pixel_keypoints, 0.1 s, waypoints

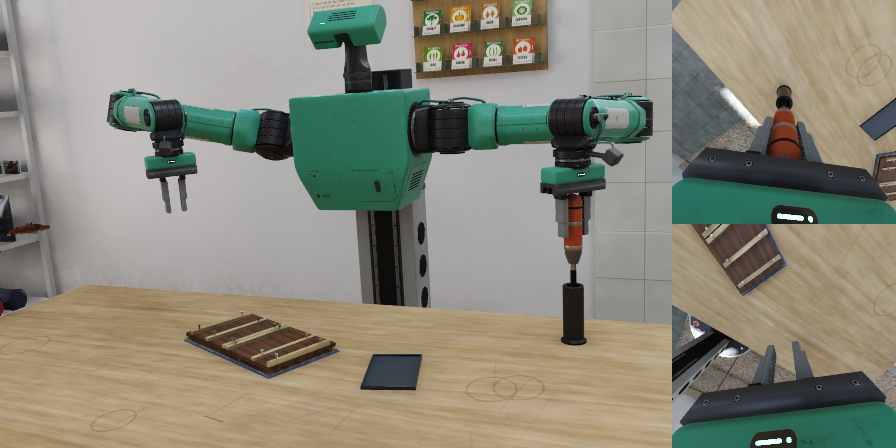R -369 -40 1663, 8 98 20, -94 14 -31, 24. L 446 10 1353, 7 98 20, -94 13 -31, 34. Base. Camera 528, -8 -98 -19

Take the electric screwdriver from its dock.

R336399495353474495334479495 L733369492729467496738464488 B500501500
